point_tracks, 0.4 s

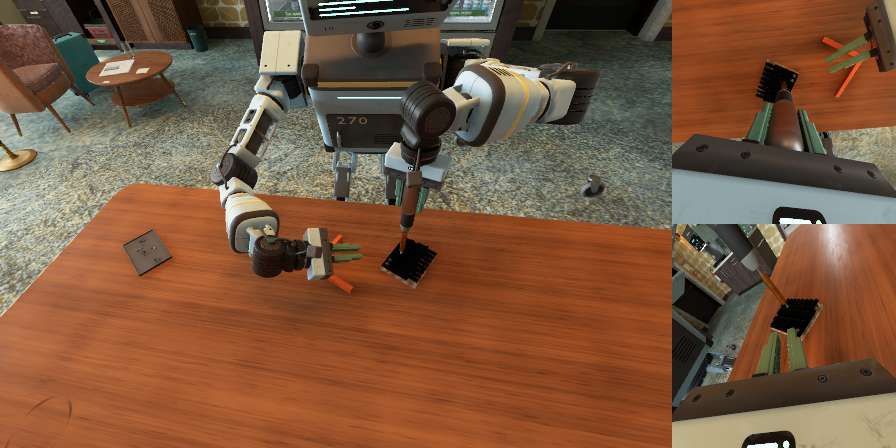R 47 69 759, 92 0 38, 15 93 -35, 12. L 156 -45 660, 5 66 75, -88 -33 35, 34. Base. Camera 717, -5 -67 -74
0: (307.0, 253.5, 0.713)
1: (353.5, 245.2, 0.765)
2: (355.7, 257.8, 0.754)
10: (417.6, 154.5, 0.571)
11: (397.1, 197.9, 0.670)
12: (421.7, 205.8, 0.651)
base: (0.000, 0.000, 0.000)

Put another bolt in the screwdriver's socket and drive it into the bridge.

0: (273.3, 239.1, 0.696)
1: (322.5, 237.3, 0.753)
2: (320.0, 250.0, 0.757)
10: (405.7, 159.6, 0.609)
11: (395.0, 202.1, 0.703)
12: (403.5, 204.9, 0.696)
